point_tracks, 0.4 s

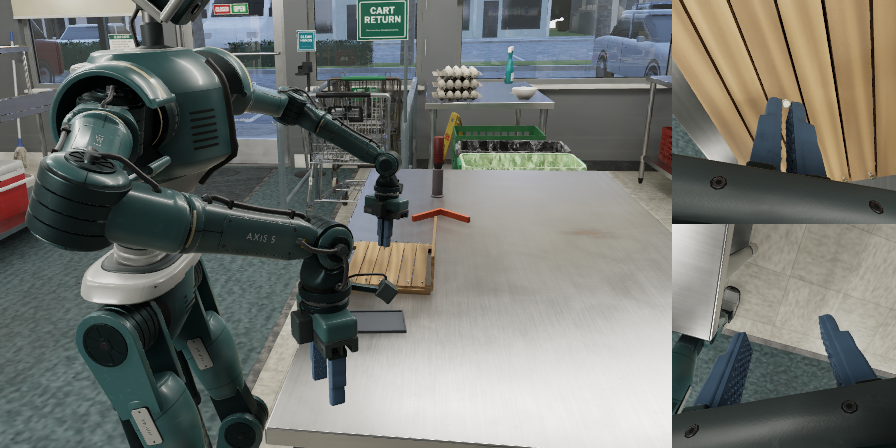R -11 221 857, 3 95 32, 38 29 -88, 56. L 128 47 1630, -3 97 24, 77 18 -61, 6. Base. Camera 631, -2 -95 -32
0: (324.4, 303.5, 0.819)
1: (317.4, 368.2, 0.890)
2: (337.4, 396.3, 0.823)
10: (385.7, 196.4, 1.601)
11: (387.3, 241.8, 1.622)
12: (379.3, 239.9, 1.638)
base: (0.000, 0.000, 0.000)

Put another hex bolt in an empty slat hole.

0: (324.3, 303.5, 0.819)
1: (317.5, 368.2, 0.890)
2: (337.4, 396.3, 0.823)
10: (377.1, 189.1, 1.671)
11: (383.7, 230.2, 1.710)
12: (378.6, 228.4, 1.725)
